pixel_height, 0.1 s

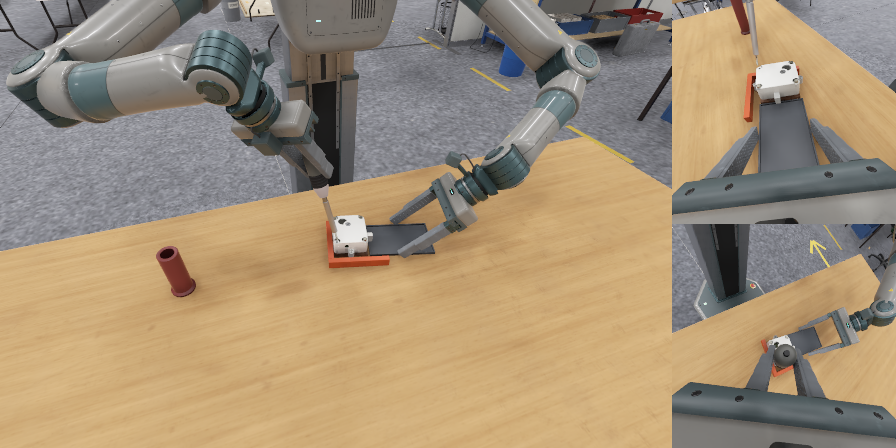R -34 376 547, 44 83 34, 86 -28 -42, 32. L 151 571 567, -72 70 -4, -6 0 100, 96. Base. Camera 589, 0 69 73, 100 0 0

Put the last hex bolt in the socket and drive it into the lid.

R316168213500500500490 L396234019500500501490 B500500500
